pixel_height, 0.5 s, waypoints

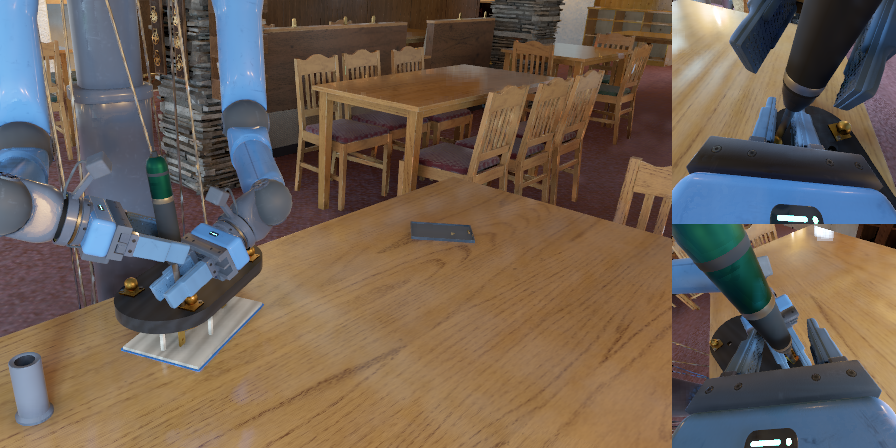R -222 362 790, 81 40 44, 46 4 -89, 62. L -230 438 780, -59 39 -71, -76 2 65, 24. Base. Camera 573, 1 38 92, 100 -3 0

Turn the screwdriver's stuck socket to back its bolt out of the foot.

R171240212496500499500 L165290136501537500500 B500500500
